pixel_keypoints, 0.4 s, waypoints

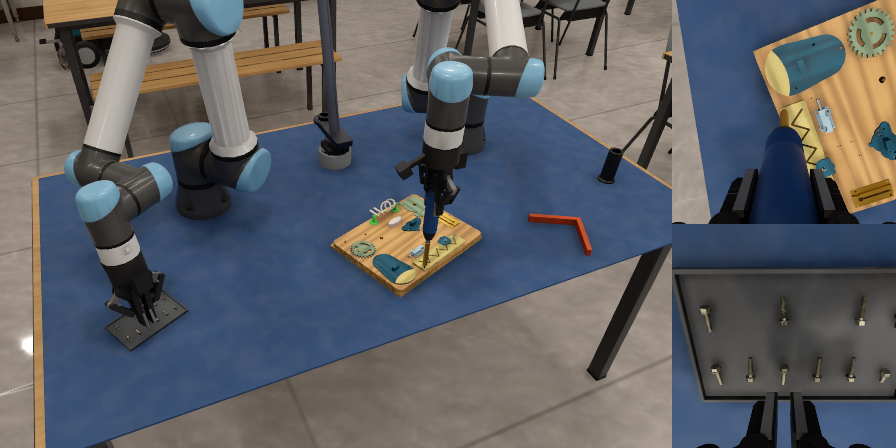R -397 187 1160, 14 85 51, 65 -47 60, 8. L 209 -49 1184, 0 77 63, -36 -59 72, 32. Camera 925, 1 -78 -63

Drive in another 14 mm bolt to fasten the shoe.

R291563500304639498317626502 L604398505595466495598473514
